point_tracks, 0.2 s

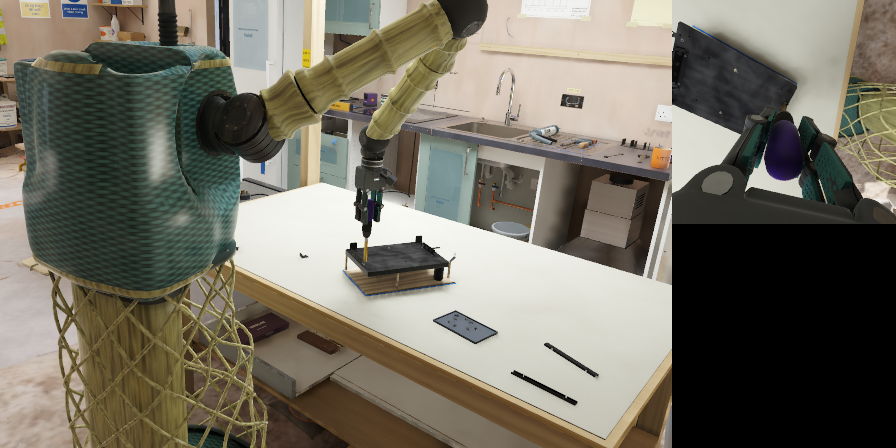R 94 -26 1752, -6 93 35, -84 14 -52, 32. Base. Camera 800, 4 -94 -34
0: (370.1, 174.9, 1.710)
1: (374.0, 213.0, 1.766)
2: (359.4, 215.3, 1.738)
base: (0.000, 0.000, 0.000)

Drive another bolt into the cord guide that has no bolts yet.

0: (375.9, 170.7, 1.724)
1: (374.8, 209.3, 1.771)
2: (368.9, 209.9, 1.762)
